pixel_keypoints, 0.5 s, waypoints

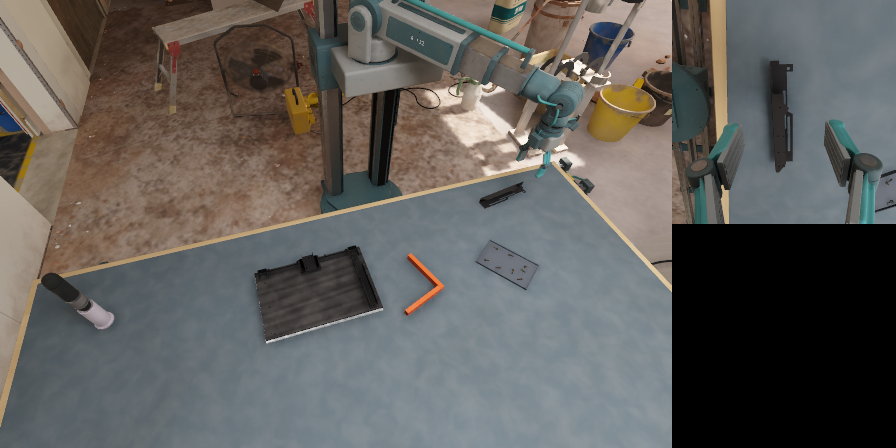R 591 -179 1108, 3 61 79, 43 71 -56, 66. Base. Camera 909, -3 -61 -79

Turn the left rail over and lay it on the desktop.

R694381522672415516687437524
